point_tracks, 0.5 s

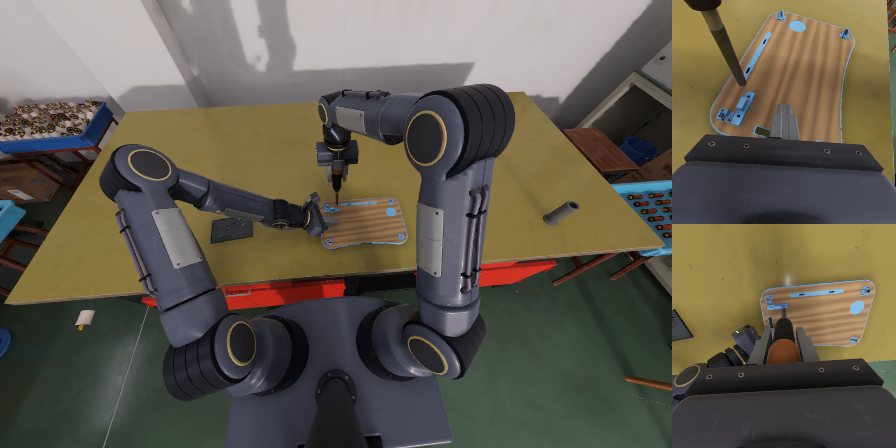R 3 -145 696, 0 51 86, 100 -7 5, 34. L -7 -7 803, 72 10 68, 34 81 -48, 0. Base. Camera 718, 0 -51 -86
0: (336.2, 145.1, 0.593)
1: (327.3, 176.9, 0.695)
2: (344.7, 175.8, 0.698)
10: (306.0, 217.0, 0.721)
11: (334.1, 223.3, 0.799)
12: (332.2, 218.9, 0.808)
base: (0.000, 0.000, 0.000)

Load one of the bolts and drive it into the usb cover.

0: (336.3, 145.3, 0.593)
1: (329.0, 177.0, 0.696)
2: (343.1, 176.0, 0.698)
10: (306.5, 218.3, 0.729)
11: (334.2, 224.4, 0.806)
12: (332.3, 219.9, 0.816)
